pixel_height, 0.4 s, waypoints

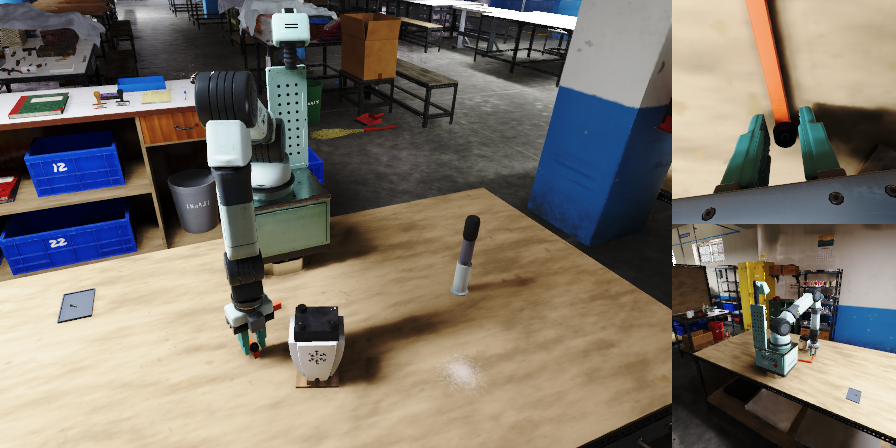R -182 768 737, 0 100 0, 83 0 55, 29. Camera 797, 1 52 86, 100 -1 0

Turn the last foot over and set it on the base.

R252342032
